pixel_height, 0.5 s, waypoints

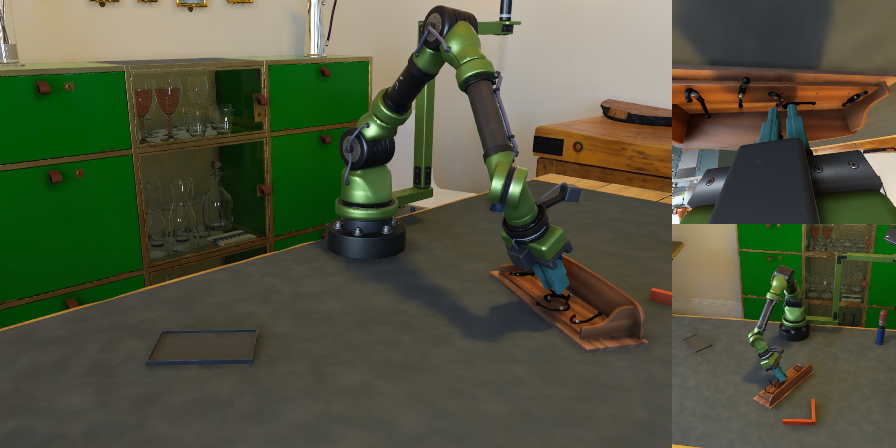R 362 399 992, 49 82 29, -51 0 86, 12. Camera 443, 0 29 96, 100 0 0

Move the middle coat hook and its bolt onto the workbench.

R554287033500501500500
